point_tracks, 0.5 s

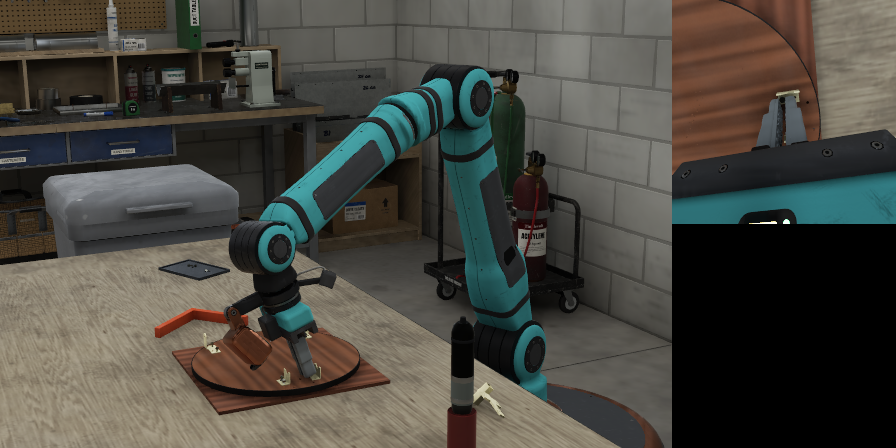R -50 238 1648, 30 90 32, 46 16 -87, 6. Camera 644, -2 -97 -23
0: (282.0, 303.5, 1.610)
1: (301.7, 364.4, 1.660)
2: (308.5, 368.8, 1.637)

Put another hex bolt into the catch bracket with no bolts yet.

0: (281.4, 297.3, 1.607)
1: (299.3, 357.3, 1.663)
2: (310.1, 364.2, 1.627)
